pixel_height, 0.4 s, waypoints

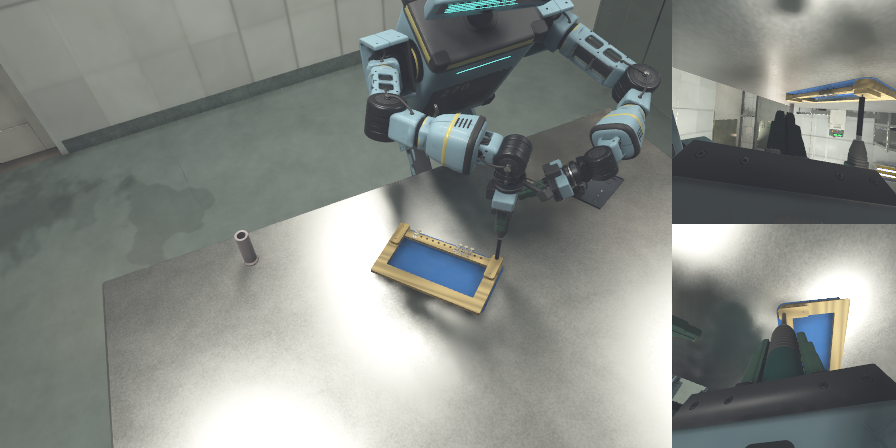R 286 1009 852, 1 100 -1, -40 -1 -91, 36. L 382 1101 1019, -89 45 1, -7 -12 -99, 2. Base. Camera 1197, -9 75 66, 99 12 0

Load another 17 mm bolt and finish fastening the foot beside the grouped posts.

R502220184500500500464 L493199100515497526499 B500500500
